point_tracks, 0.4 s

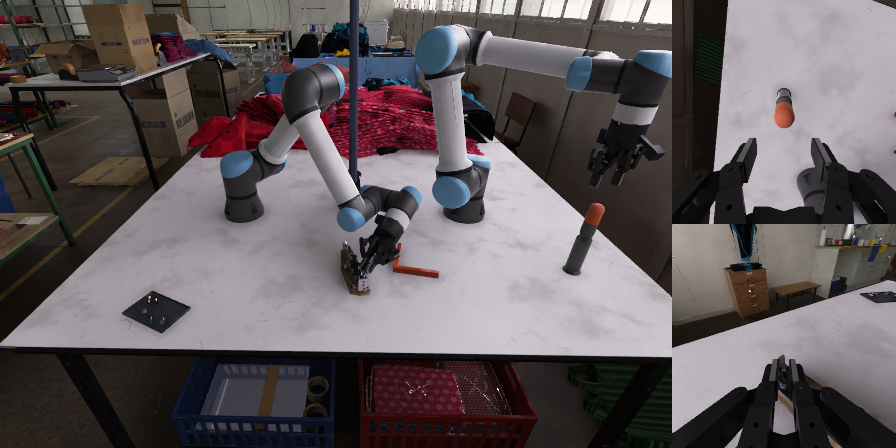R 89 112 995, -53 70 -48, -82 -27 50, 11. L 697 -116 926, 1 86 52, -97 13 -19, 60. Camera 686, -1 -85 -52
0: (386.9, 232.4, 1.053)
1: (372.1, 265.3, 0.988)
2: (362.3, 261.6, 1.003)
10: (624.7, 132.0, 0.864)
11: (592.8, 179.7, 0.918)
12: (618.8, 176.4, 0.934)

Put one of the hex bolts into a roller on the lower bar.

0: (386.8, 234.8, 1.058)
1: (371.7, 267.6, 0.993)
2: (362.5, 264.1, 1.008)
